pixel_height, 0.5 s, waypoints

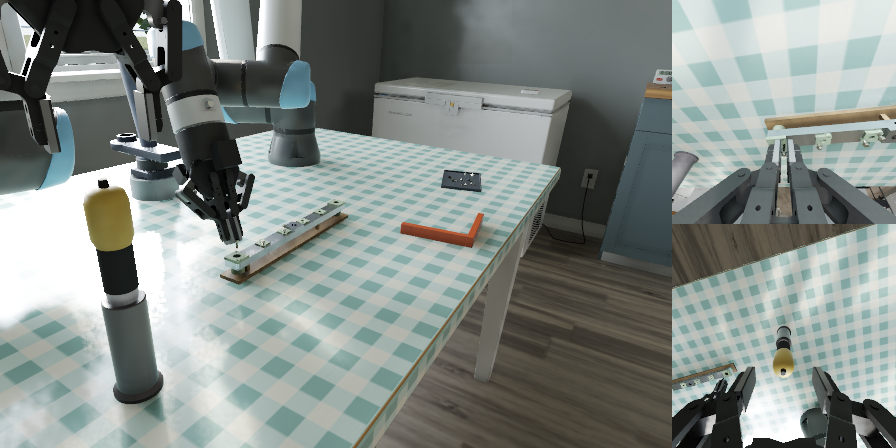R -176 66 344, 0 100 1, -75 0 -67, 63. L -151 272 621, 29 91 -29, 66 3 75, 6. Camera 342, 1 39 92, 100 -3 0

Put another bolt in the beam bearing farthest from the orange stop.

R098118277500500500500 L228230063500500500495
